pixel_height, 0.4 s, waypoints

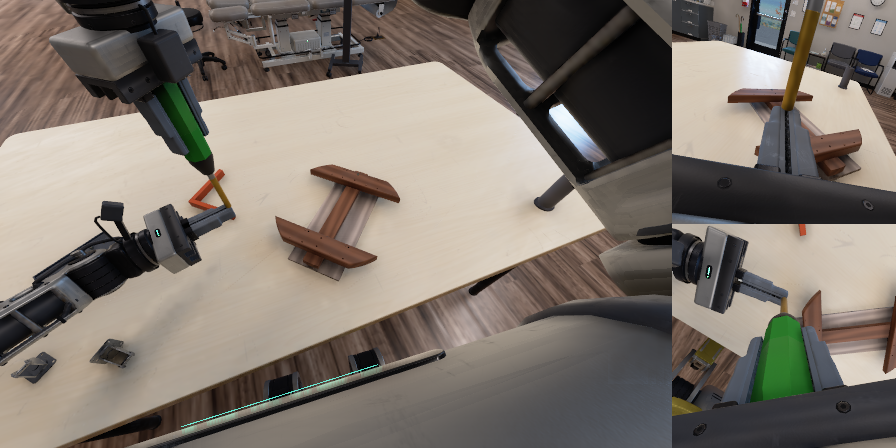R -198 194 280, 0 100 0, 32 0 95, 33. L -204 353 274, 81 1 58, 58 0 -81, 2. Base. Head -15 55. Camera 496, 0 82 57, 100 0 0

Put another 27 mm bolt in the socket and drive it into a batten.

R187134302500578500467 L225211144501500499498 B500500500 E500500
